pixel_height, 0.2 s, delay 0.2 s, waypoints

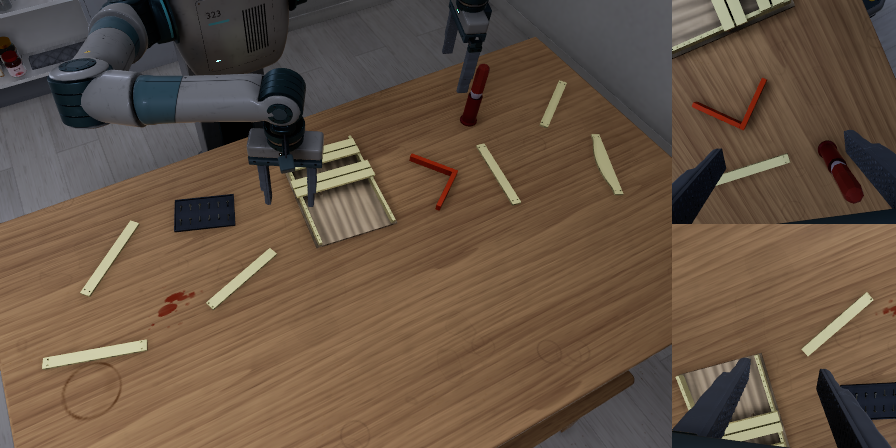R -75 866 659, 0 100 -1, -100 0 5, 72. L 295 856 1039, 0 100 0, -13 0 99, 128. Base. Camera 1133, 2 82 57, 100 -2 0

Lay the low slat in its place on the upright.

R272208221500526499500 L454066277500499500500 B500501500
